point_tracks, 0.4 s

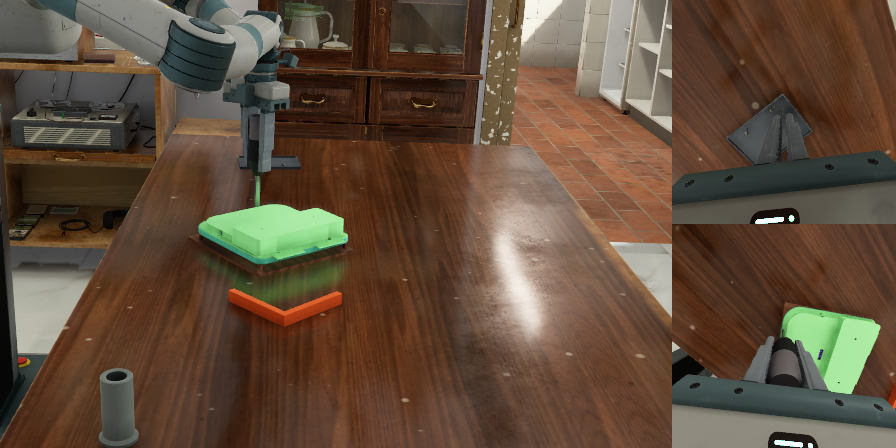R -155 -120 1893, -6 94 33, 66 28 -69, 35. L -208 -178 2337, -5 94 33, -93 -16 33, 9. Base. Camera 654, 4 -94 -33
0: (258.3, 101.8, 1.854)
1: (248.1, 158.6, 1.912)
2: (265.0, 165.1, 1.874)
10: (250.1, 101.0, 2.298)
11: (244.0, 148.9, 2.341)
12: (254.7, 150.5, 2.332)
base: (0.000, 0.000, 0.000)

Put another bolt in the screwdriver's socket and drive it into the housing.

0: (258.2, 104.7, 1.856)
1: (249.3, 161.9, 1.911)
2: (263.2, 167.4, 1.880)
10: (250.1, 101.0, 2.298)
11: (243.8, 148.8, 2.341)
12: (254.7, 150.4, 2.332)
